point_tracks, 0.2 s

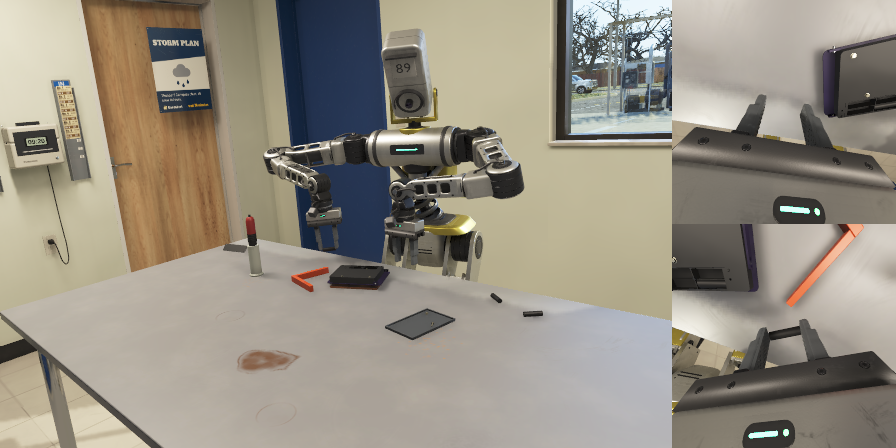R -25 71 1721, 14 97 21, -98 11 14, 43. L 206 103 1524, 9 97 23, -70 -11 70, 49. Base. Camera 549, -9 -97 -23
0: (322.1, 209.3, 1.696)
1: (336.8, 243.4, 1.716)
2: (318.2, 245.5, 1.726)
10: (402.7, 218.4, 1.496)
11: (395.8, 256.1, 1.548)
12: (414.5, 259.7, 1.500)
base: (0.000, 0.000, 0.000)

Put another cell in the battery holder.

0: (334.6, 209.3, 1.661)
1: (348.3, 244.3, 1.679)
2: (331.9, 245.9, 1.691)
10: (419.6, 220.5, 1.463)
11: (412.5, 258.5, 1.519)
12: (431.0, 263.3, 1.462)
